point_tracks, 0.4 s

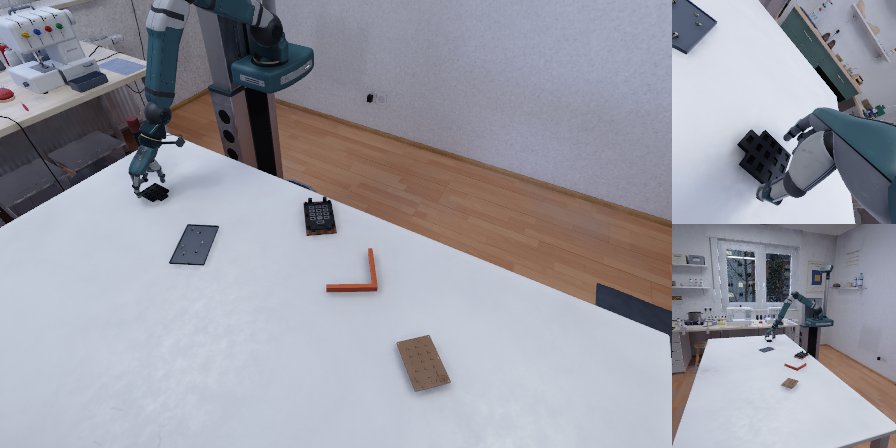R -601 -121 1159, -8 67 74, -53 60 -60, 52, tips 15 1 124, 15 92 125, 6 44 74. Base. Camera 780, 2 -70 -71
0: (137.4, 155.9, 1.071)
1: (158.8, 180.1, 1.180)
2: (140.2, 191.9, 1.138)
3: (0.015, 0.001, 0.124)
4: (0.015, 0.092, 0.125)
5: (0.006, 0.044, 0.074)
base: (0.000, 0.000, 0.000)

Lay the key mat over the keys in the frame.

0: (137.9, 156.6, 1.073)
1: (159.2, 180.8, 1.182)
2: (140.7, 192.5, 1.139)
3: (0.015, 0.002, 0.124)
5: (0.006, 0.043, 0.074)
